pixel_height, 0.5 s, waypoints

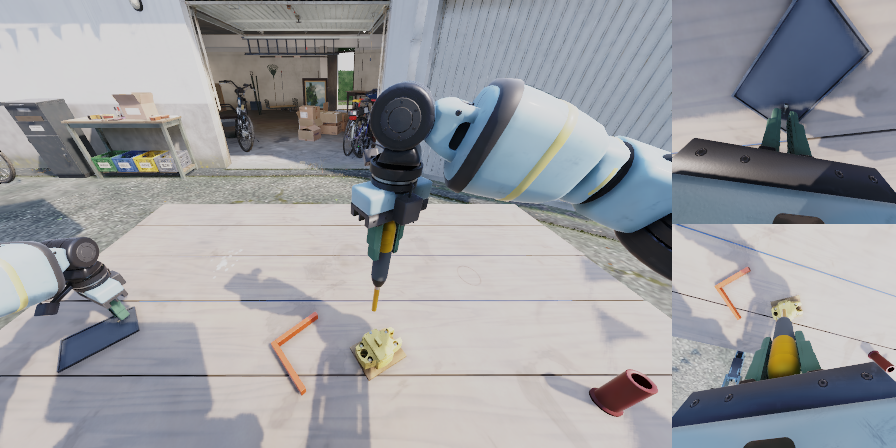R 81 249 297, 0 100 0, 88 0 48, 31. L -575 529 363, 0 100 0, -93 0 36, 10. Base. Camera 555, 0 56 83, 100 0 0

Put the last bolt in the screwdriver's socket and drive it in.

R382247306500500500470 L122315012500499500500 B500500500
